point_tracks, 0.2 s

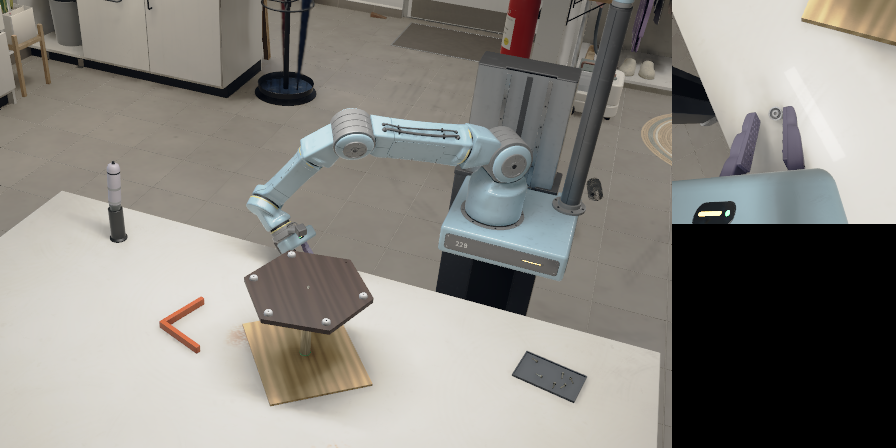R -81 110 2031, 52 85 1, -64 40 -66, 28. Base. Camera 1266, 6 -83 -56
0: (279.5, 225.8, 2.030)
1: (309.8, 261.3, 2.047)
2: (297.5, 269.4, 2.015)
base: (0.000, 0.000, 0.000)

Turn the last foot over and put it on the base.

0: (280.2, 227.8, 2.036)
1: (310.2, 263.5, 2.051)
2: (297.6, 271.3, 2.020)
